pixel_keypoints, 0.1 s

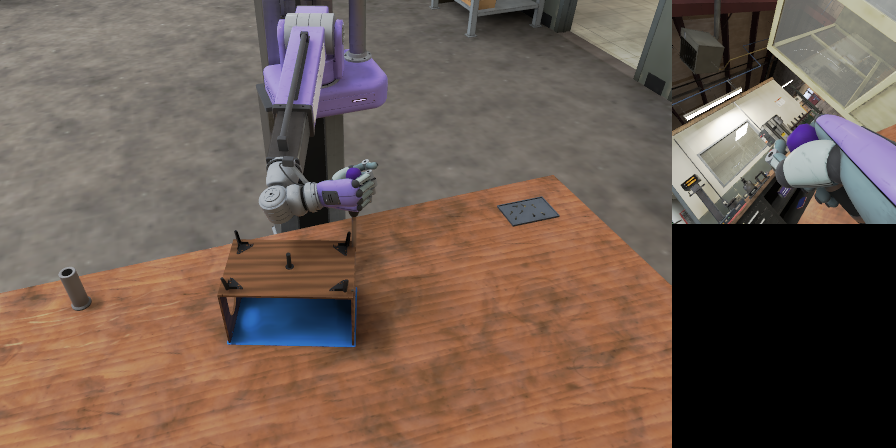R 87 -117 1196, 80 -48 36, 53 30 -79, 0, tips 36 65 102, 19 31 74, 6 28 74, -9 26 69, -20 27 70. Base. Camera 1031, -3 -77 -64

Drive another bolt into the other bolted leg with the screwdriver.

R495458502537417502542420502t498506498i501499487m500500499r500503484l503500483
